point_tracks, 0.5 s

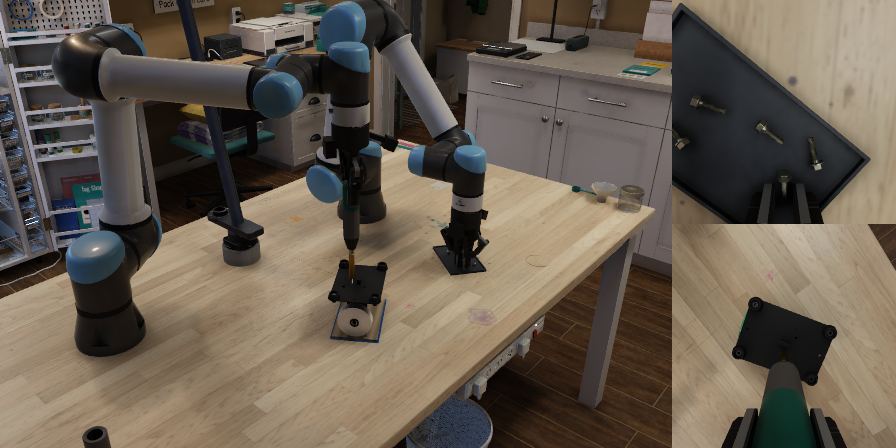R 31 -66 1325, 2 89 45, 18 44 -88, 35. L 325 90 1652, 2 89 45, 76 28 -59, 12. Camera 855, -2 -89 -45
0: (349.4, 135.1, 1.271)
1: (347.3, 185.6, 1.349)
2: (352.7, 196.1, 1.301)
10: (465.0, 216.1, 1.599)
11: (467.1, 260.1, 1.643)
12: (456.1, 256.2, 1.662)

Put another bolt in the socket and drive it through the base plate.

0: (349.3, 135.6, 1.272)
1: (347.8, 187.0, 1.345)
2: (352.2, 195.5, 1.306)
10: (465.6, 212.8, 1.595)
11: (465.6, 256.2, 1.643)
12: (458.8, 253.8, 1.654)
